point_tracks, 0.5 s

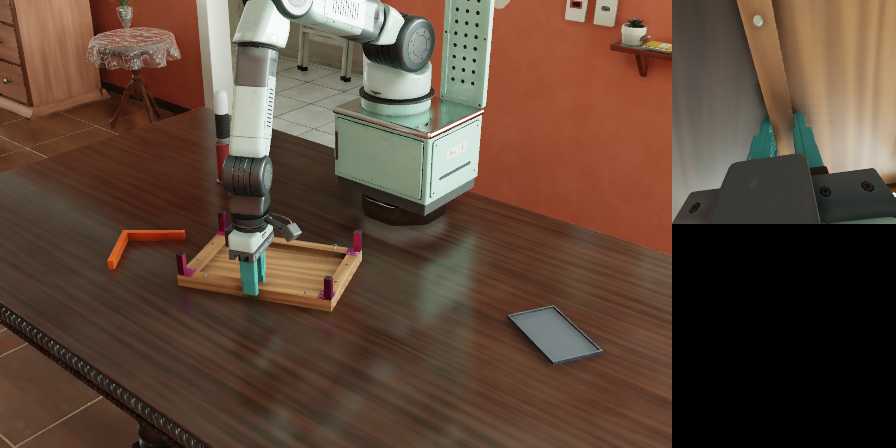R -154 112 1518, 0 89 46, 31 -44 84, 23. Camera 815, 0 -89 -46
0: (249.7, 225.9, 1.463)
1: (248.4, 288.5, 1.500)
2: (257.5, 277.1, 1.537)

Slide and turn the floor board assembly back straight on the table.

0: (240.2, 234.5, 1.434)
1: (240.3, 294.8, 1.481)
2: (246.7, 289.7, 1.497)
